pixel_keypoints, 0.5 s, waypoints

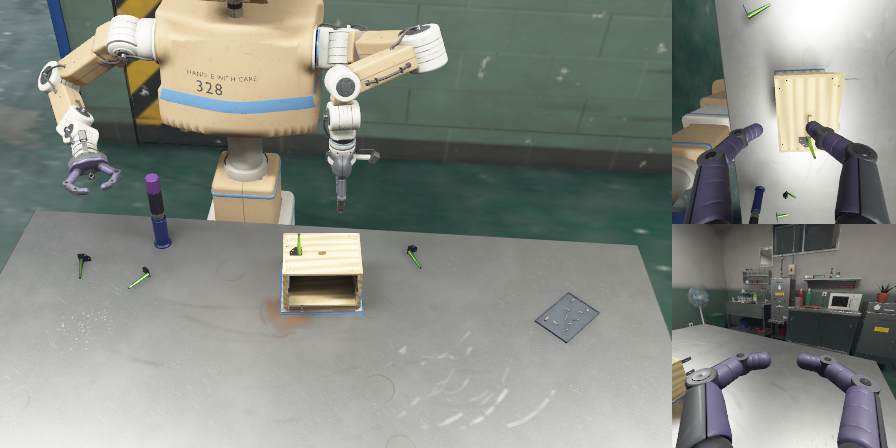R -555 -75 1723, 38 62 -68, -92 24 -30, 26, tips 0 -21 130, 0 21 131. L 10 -62 1797, -3 75 66, 4 66 -75, 50, tips 0 34 146, 0 -33 146. Base. Camera 1416, 3 -75 -66

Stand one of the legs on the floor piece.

R253407500270447499253453500i500499500 L506400500505478496502443504t500512502i500486503 B500500500
